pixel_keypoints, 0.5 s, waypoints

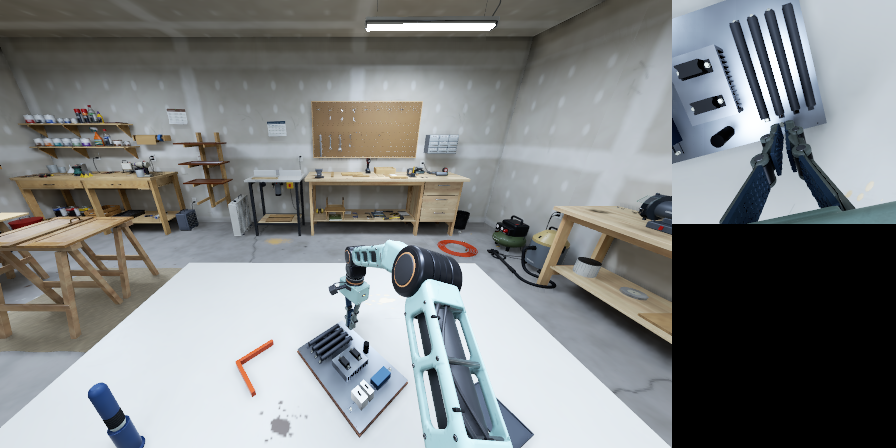R 55 368 836, -5 94 34, -62 -29 72, 6. Base. Camera 720, 0 -93 -37

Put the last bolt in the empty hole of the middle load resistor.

R516607501515647506512644496 B500500500
